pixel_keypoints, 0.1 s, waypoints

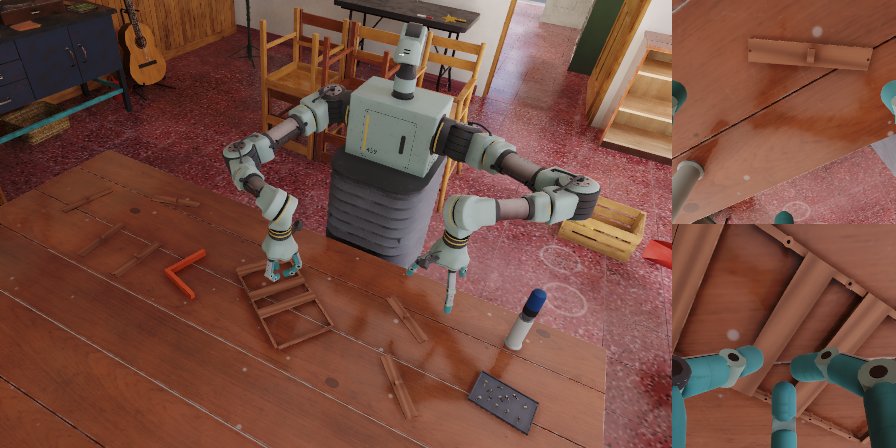R -157 138 1255, -8 76 65, 50 59 -63, 20, tips 0 -25 142, 12 7 139, -12 7 139. L 270 154 1162, -8 76 64, -89 -35 30, 142, tips 0 82 147, 71 -41 147, -71 -41 147. Base. Camera 997, 8 -77 -64

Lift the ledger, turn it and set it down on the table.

R443535508439568516449594498t500491504i519510507m481510507 L622549506581580506640616506
